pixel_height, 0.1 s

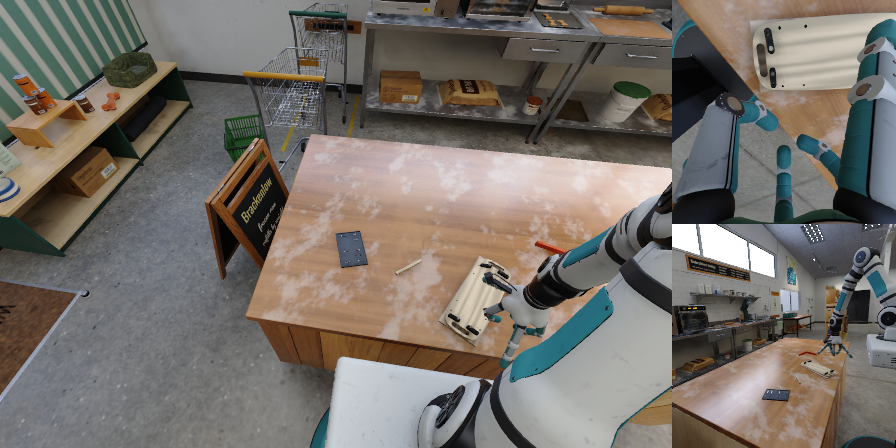R 450 768 281, 0 100 1, 99 0 -12, 31, tips 0 -24 133, 112 -36 130, 14 19 133, -14 19 132, -113 -37 129. Base. Camera 900, 0 78 62, 100 0 0

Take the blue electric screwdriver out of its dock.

R525314170500505500519t500489503i502499498m507510503r493510504l500500500 B500500500
